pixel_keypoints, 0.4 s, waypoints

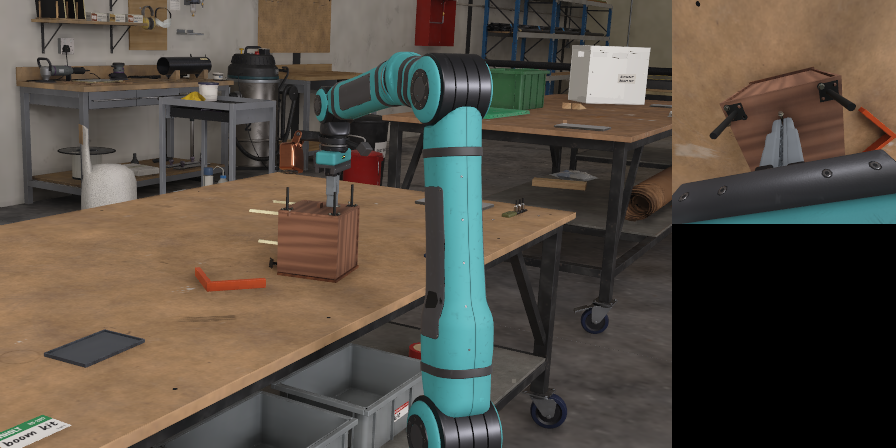R -9 -53 2060, -4 98 22, -36 19 -92, 2. Base. Camera 555, 3 -98 -21

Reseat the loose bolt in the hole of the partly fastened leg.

R497390500497465499494467502 B500500500
